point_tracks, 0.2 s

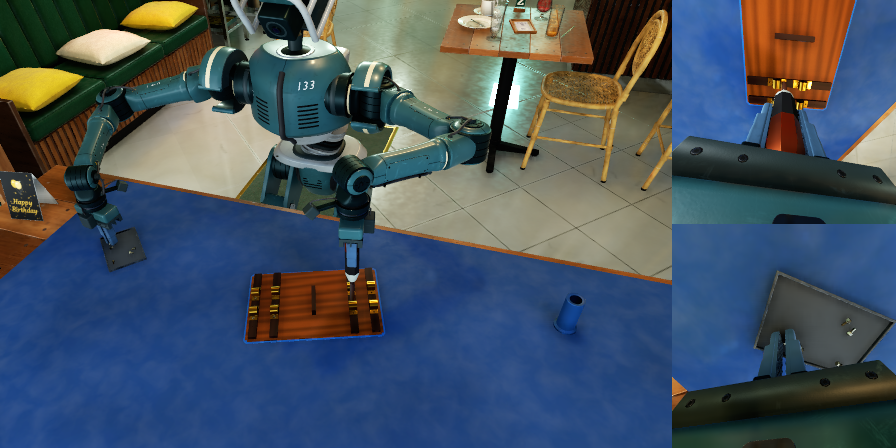R -618 41 1357, 4 75 66, 89 27 -37, 6. L 36 67 1064, 2 76 65, 10 -64 76, 30. Base. Camera 1663, -3 -76 -64
0: (93.8, 204.4, 1.278)
1: (106.5, 236.7, 1.362)
2: (113.4, 239.5, 1.353)
10: (351.6, 210.7, 0.986)
11: (352.5, 246.1, 1.083)
12: (350.7, 262.4, 1.045)
base: (0.000, 0.000, 0.000)

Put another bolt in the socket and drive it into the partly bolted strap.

0: (93.4, 203.9, 1.276)
1: (106.3, 236.2, 1.361)
2: (113.1, 238.9, 1.351)
10: (351.4, 211.1, 0.988)
11: (351.9, 251.3, 1.073)
12: (351.2, 257.7, 1.058)
